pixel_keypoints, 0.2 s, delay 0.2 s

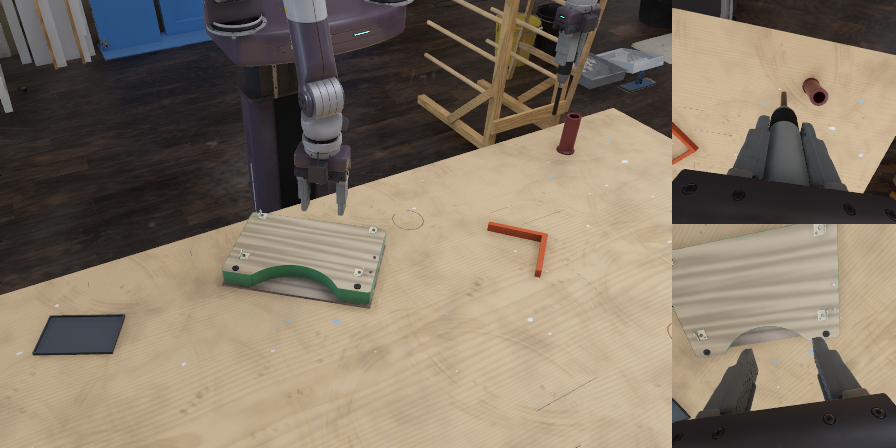R -24 -38 1178, 0 79 62, 98 12 -16, 60. L 561 -404 1497, 0 78 62, 89 -29 36, 32. Base. Camera 899, -1 -78 -62

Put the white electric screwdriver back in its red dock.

R486389500 L740176500736248499723253501 B502573500
